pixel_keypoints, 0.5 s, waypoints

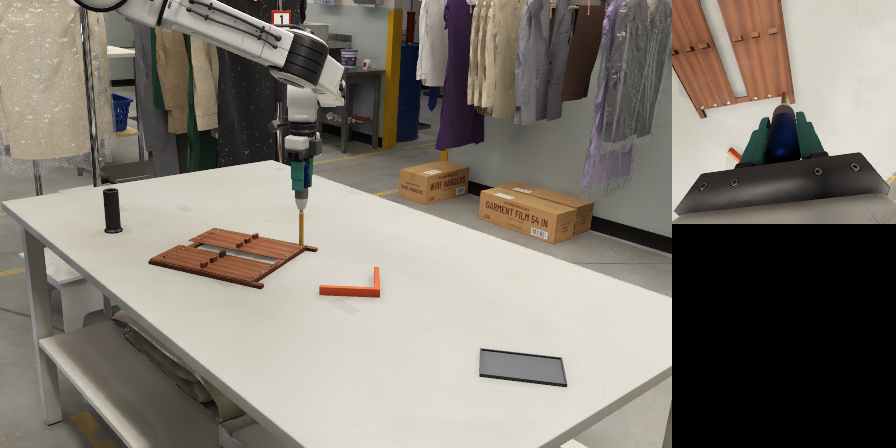R -83 -99 1764, -2 95 32, 42 -28 86, 34. Base. Camera 644, 3 -95 -32

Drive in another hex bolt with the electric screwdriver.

R466369501463441509466439492 B500500500
